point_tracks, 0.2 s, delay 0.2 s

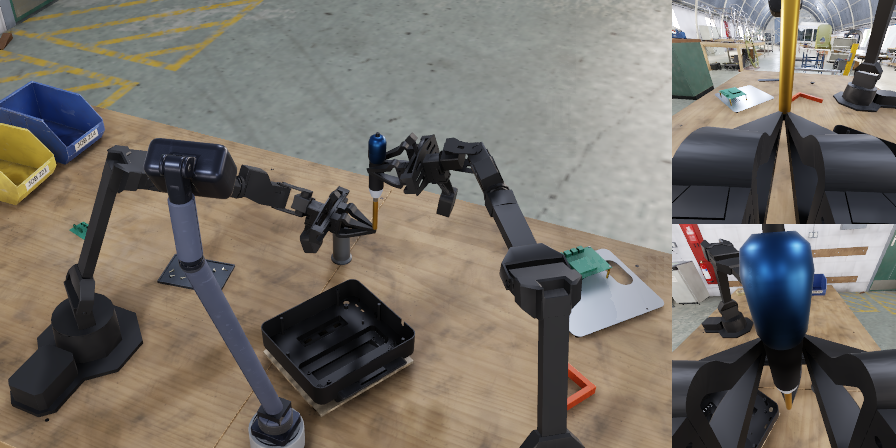R 76 -108 1611, -88 5 47, 35 -60 72, 29. L 69 12 1714, 92 35 -20, -38 60 -70, 2. Camera 1282, -2 -78 -63
0: (434.2, 161.0, 1.555)
1: (370.9, 173.5, 1.594)
2: (379.1, 159.3, 1.629)
10: (315.2, 208.3, 1.737)
11: (367.4, 232.3, 1.706)
12: (371.2, 225.8, 1.722)

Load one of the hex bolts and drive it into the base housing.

0: (434.3, 160.6, 1.554)
1: (371.3, 172.6, 1.595)
2: (378.8, 159.7, 1.627)
10: (315.1, 208.0, 1.737)
11: (366.0, 234.3, 1.701)
12: (372.5, 223.3, 1.726)
